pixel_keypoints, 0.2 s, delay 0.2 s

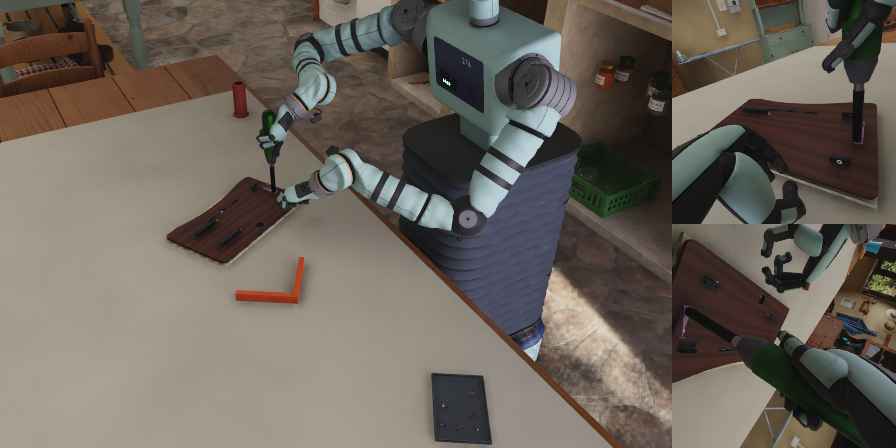R -199 -200 1695, -85 28 44, -11 72 -68, 0, tips 57 79 66, 17 29 71, 4 21 57. L -103 -45 1682, -14 40 90, 96 -17 23, 4, tips 15 -27 90, 15 -51 92, 6 -36 62. Base. Camera 1003, 0 -80 -59

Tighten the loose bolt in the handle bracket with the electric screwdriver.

R458350500419371500417379500t497500502i500498493m501504494 L461437500461469500453472501t500500500i500500500m500500500
